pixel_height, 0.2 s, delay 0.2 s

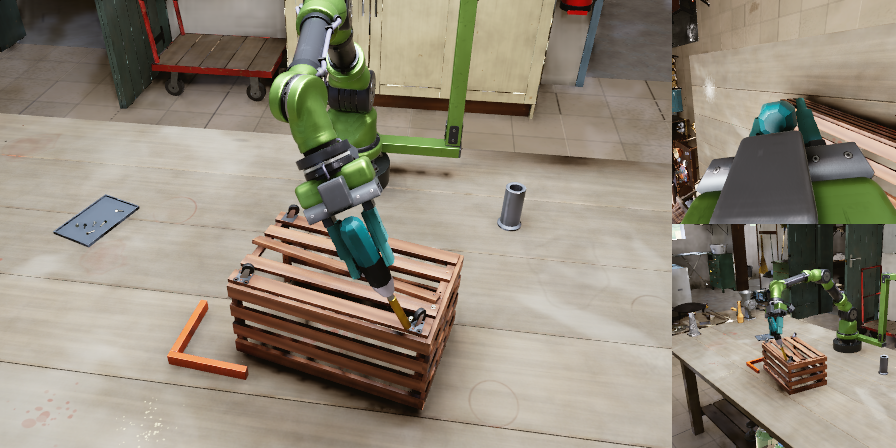R 38 529 611, 40 79 -47, -91 41 -9, 34. Camera 805, -1 61 79, 100 1 0

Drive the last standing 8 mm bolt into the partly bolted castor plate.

R372255286501500500490
